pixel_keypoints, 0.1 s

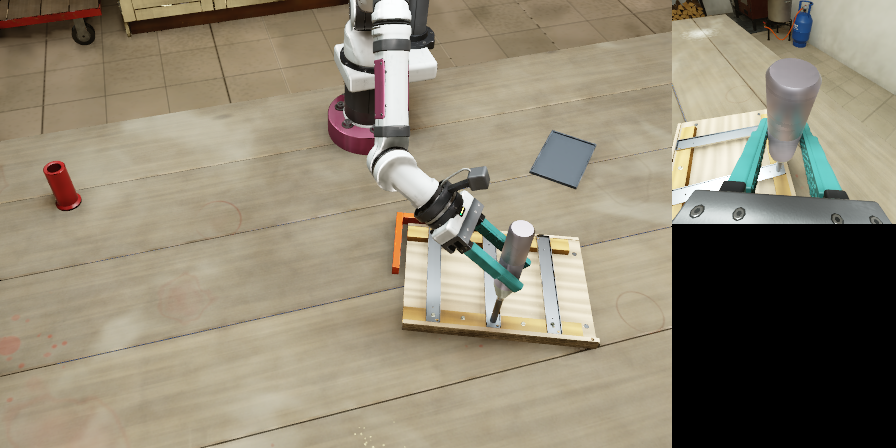R 264 70 952, 77 62 16, -42 67 -61, 36. Camera 1668, 0 -67 -74

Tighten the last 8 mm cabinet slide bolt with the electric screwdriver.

R619492499681562488677577511
